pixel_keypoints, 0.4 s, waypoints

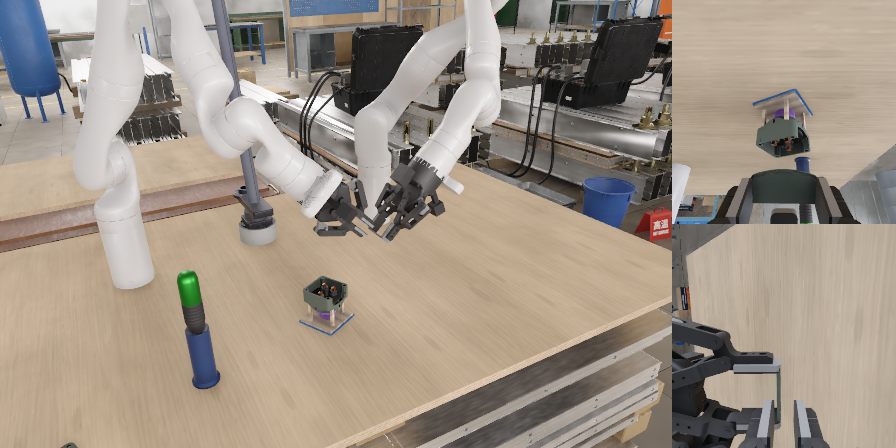R 46 0 957, 66 49 57, -61 79 2, 14. L 97 5 988, -60 80 3, 45 37 -81, 43. Camera 605, -3 -90 -43

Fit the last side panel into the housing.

R481450500 L583432499555511501539495496
